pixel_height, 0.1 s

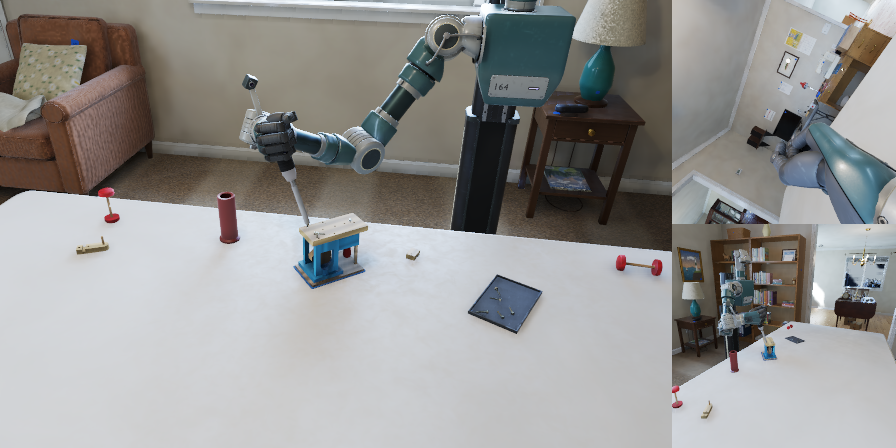R -55 344 922, 84 -28 -47, -50 -4 -87, 0, tips 36 65 102, 20 41 65, 5 39 66, -9 33 65, -23 32 65. Base. Camera 662, 1 51 86, 100 -1 0

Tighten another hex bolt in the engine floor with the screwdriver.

R302126319500500500500t499502499i501505491m500506489r500507483l499508480 B500500500
